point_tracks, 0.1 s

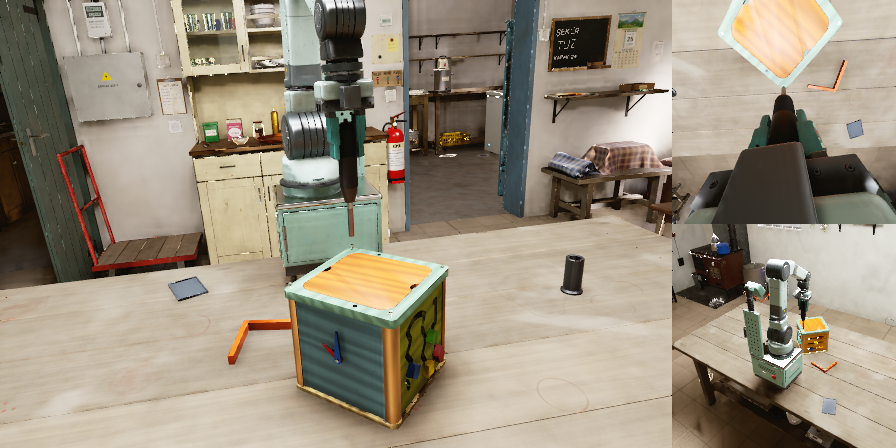R 20 -133 830, 6 94 33, -96 15 -25, 35. Camera 536, -6 -94 -33
0: (342.2, 80.9, 0.791)
1: (360.2, 148.1, 0.837)
2: (331.5, 151.4, 0.823)

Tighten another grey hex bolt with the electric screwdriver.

0: (342.8, 80.3, 0.791)
1: (358.1, 147.9, 0.835)
2: (334.7, 150.6, 0.824)
